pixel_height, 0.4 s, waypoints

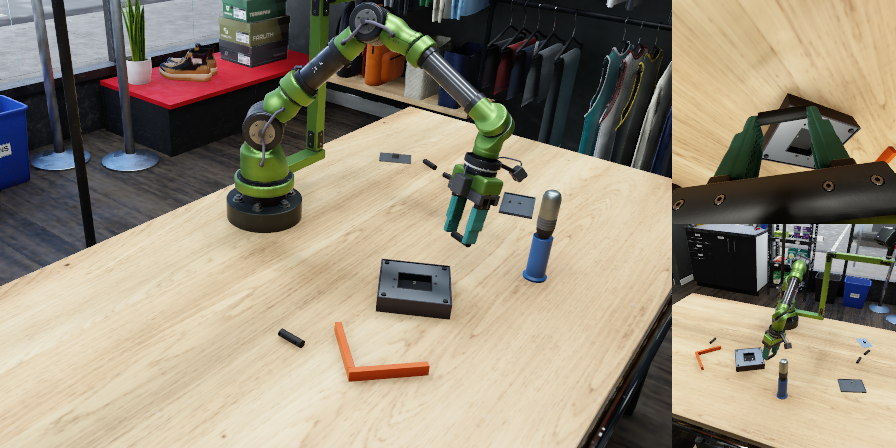R 275 632 1159, -18 97 -15, 48 -5 -88, 48. Camera 732, 2 48 88, 100 -5 0

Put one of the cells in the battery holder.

R437250090501550481490
